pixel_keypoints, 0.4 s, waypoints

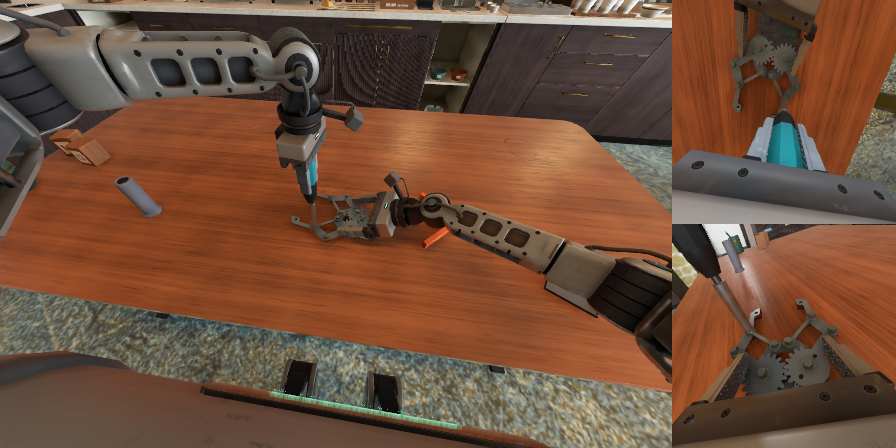R 37 -23 587, -83 2 56, 37 -73 57, 103. L -55 -86 460, 0 61 79, -26 76 -59, 30. Base. Head 8 52. Camera 1240, 0 -62 -79

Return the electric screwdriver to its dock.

R556489520506520522520470521 L464342478468439488475420476 B500500500 E500500
